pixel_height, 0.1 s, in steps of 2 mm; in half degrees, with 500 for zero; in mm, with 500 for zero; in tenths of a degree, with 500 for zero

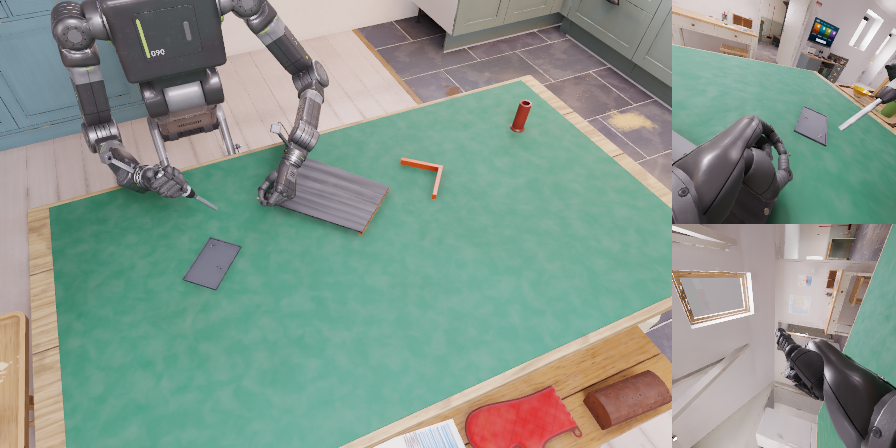R -358 783 851, 79 -59 14, 19 1 -98, 0, tips 65 95 80, 22 41 73, 5 40 72, -11 37 70, -28 43 72. L -210 1009 939, -76 60 -24, -31 -1 95, 0, tips 18 -41 105, 19 -53 107, 7 -45 63, -10 -42 56, -22 -42 51. Base. Camera 1826, 0 76 65, 100 -1 0

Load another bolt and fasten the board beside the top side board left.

R196154520507500484500t499500500i500501495m500502494r500501496l500500498 L258198411500499505500t502488492i503512492r500500500l500500500 B500500500
